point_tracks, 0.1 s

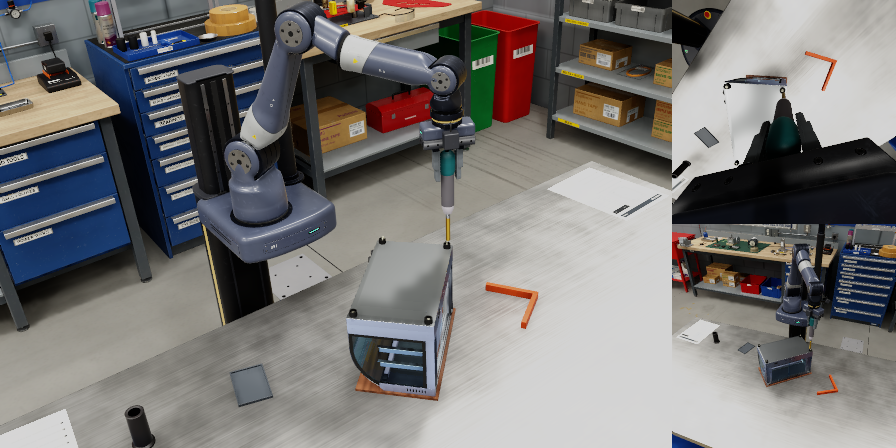R 245 -110 1547, 9 86 50, 99 -12 4, 35. Base. Camera 1088, -9 -86 -50
0: (445.9, 121.9, 1.487)
1: (434.3, 174.4, 1.546)
2: (458.8, 171.3, 1.548)
base: (0.000, 0.000, 0.000)

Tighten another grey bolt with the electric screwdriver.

0: (444.6, 121.4, 1.493)
1: (440.7, 172.7, 1.553)
2: (449.8, 171.6, 1.554)
